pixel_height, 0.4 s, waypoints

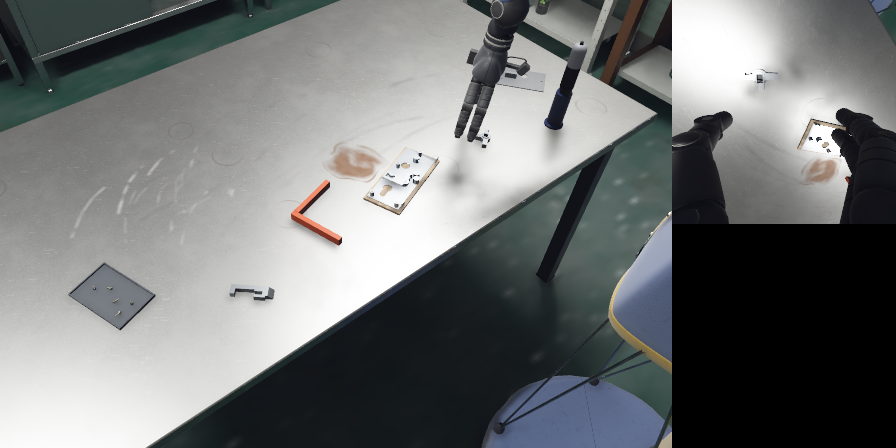R 321 893 1116, -14 99 -7, -32 -11 -94, 137, tips 0 -81 177, 15 79 179, -15 79 179. Base. Camera 997, 0 76 65, 100 0 0

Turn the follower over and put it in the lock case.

R471112105500500500473t500511500i500482499m500482499 B500500500
